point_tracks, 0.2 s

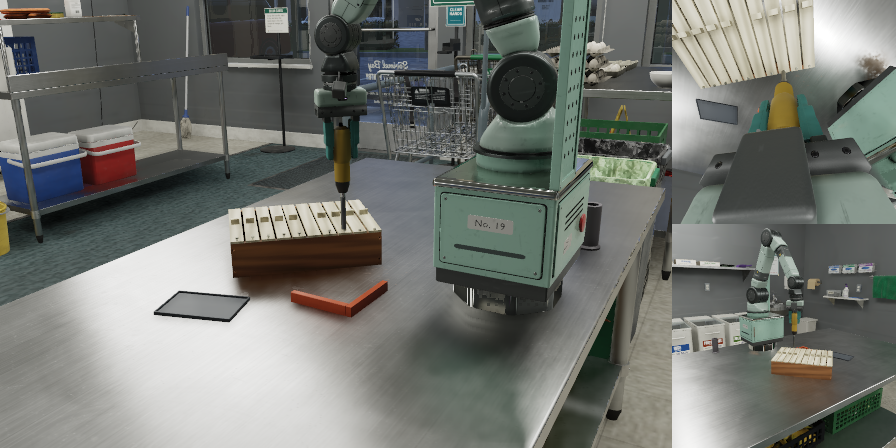R 11 -142 1291, 3 95 31, 99 -8 15, 37. Camera 513, -3 -95 -31
0: (339.0, 89.4, 1.254)
1: (326.5, 152.0, 1.287)
2: (354.9, 150.1, 1.296)

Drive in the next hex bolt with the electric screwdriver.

0: (339.4, 91.4, 1.255)
1: (336.3, 153.3, 1.291)
2: (346.5, 152.6, 1.294)
